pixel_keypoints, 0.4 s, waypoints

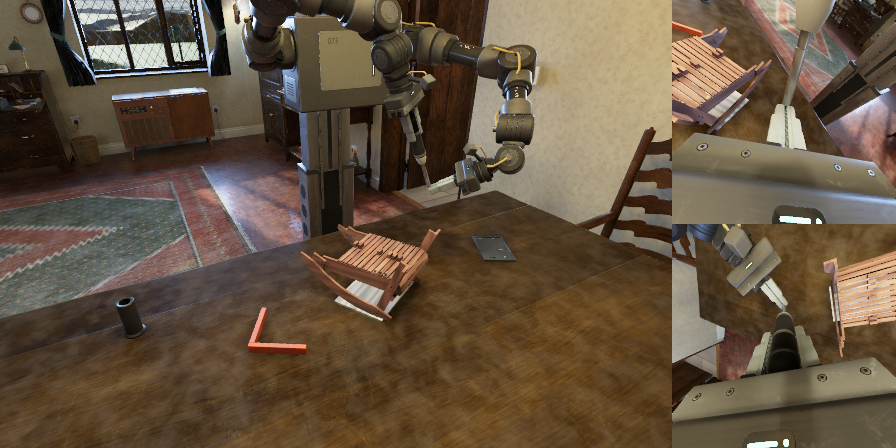R 205 -237 984, 36 78 52, -54 63 -56, 31. L 279 -100 1073, -84 32 45, 19 -60 78, 2. Base. Camera 657, -2 -88 -47

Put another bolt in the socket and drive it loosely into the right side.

R563297499578360491575366508 L638427485596444495595448502 B500500500
